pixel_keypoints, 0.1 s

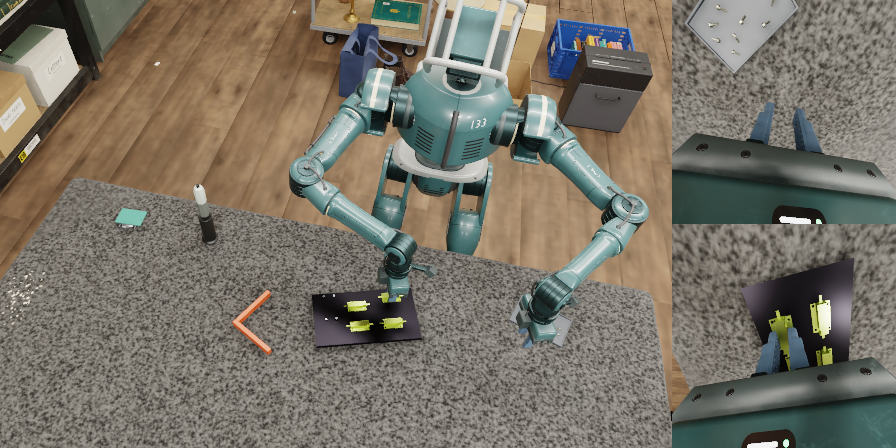R 149 188 1499, -3 62 78, 10 78 -61, 13. L 475 282 1398, -2 62 79, 9 78 -61, 28. Base. Camera 1359, 3 -62 -79

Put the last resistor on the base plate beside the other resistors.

R557570505552601503553611508
